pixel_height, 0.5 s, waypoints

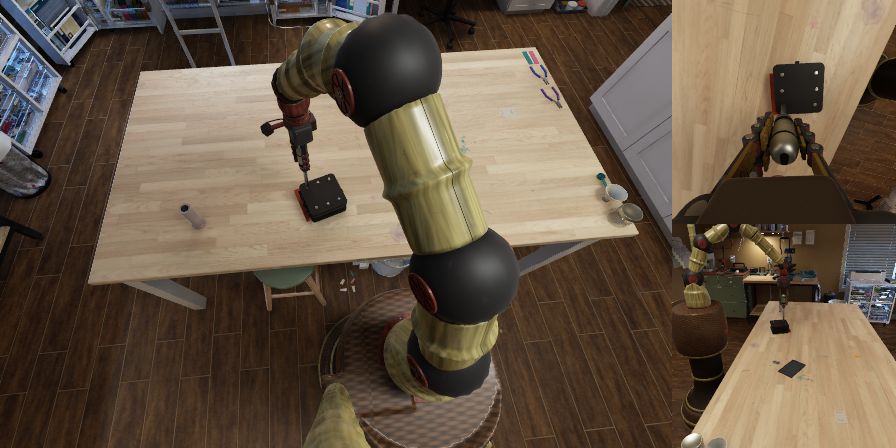R -97 753 557, 0 100 -1, 39 -1 -92, 32. Base. Camera 979, 0 91 42, 100 0 0

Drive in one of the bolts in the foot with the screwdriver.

R303162216500500500468
